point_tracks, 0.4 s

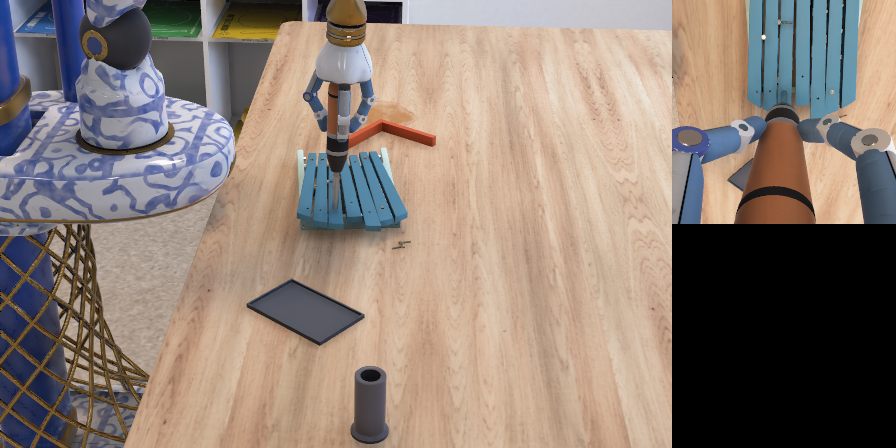R 6 -152 1772, -6 85 52, 89 28 -36, 29, tips 0 -25 145, 18 10 144, -18 13 144. Base. Camera 903, 0 -88 -48
0: (343.5, 56.5, 1.709)
1: (325.2, 122.9, 1.781)
2: (352.5, 130.7, 1.763)
3: (0.000, -0.025, 0.145)
4: (0.018, 0.010, 0.144)
5: (-0.018, 0.013, 0.144)
base: (0.000, 0.000, 0.000)

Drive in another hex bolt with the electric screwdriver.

0: (343.1, 58.4, 1.711)
1: (329.3, 125.9, 1.780)
2: (348.3, 131.3, 1.768)
3: (-0.001, -0.006, 0.138)
4: (-0.005, -0.002, 0.128)
5: (0.006, -0.003, 0.129)
